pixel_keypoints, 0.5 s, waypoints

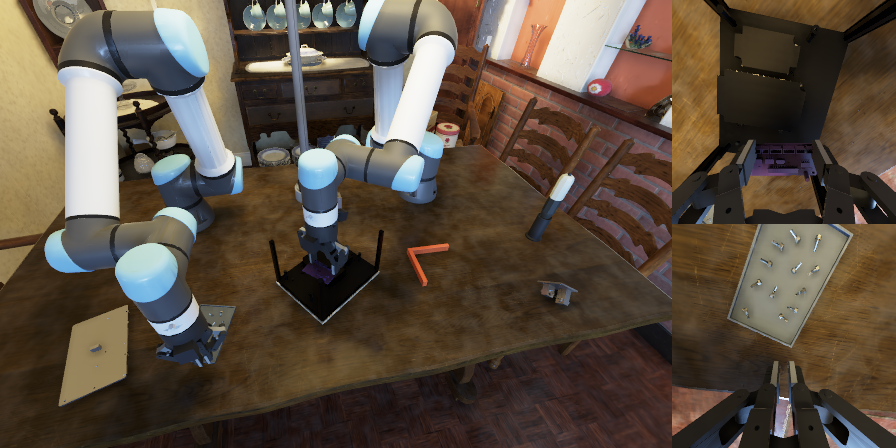R -279 274 628, 0 75 66, 93 -24 28, 9. L -31 96 767, 2 75 66, 83 36 -43, 61. Camera 1446, 0 -76 -66

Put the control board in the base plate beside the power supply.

R347649500357699499375690501 L469513545481572539463552541
